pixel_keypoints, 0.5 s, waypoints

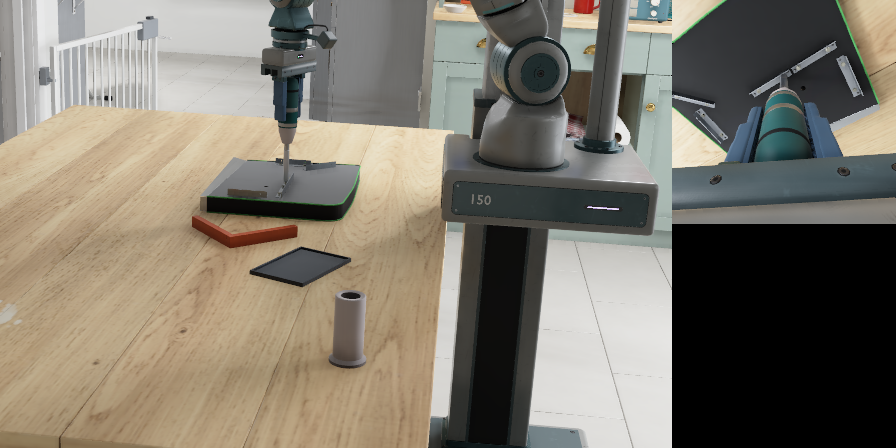R -89 -206 2064, -4 96 29, -54 22 -81, 36. Base. Camera 581, 4 -96 -29

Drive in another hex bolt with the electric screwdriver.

R453237501458331499444337502 B500500500
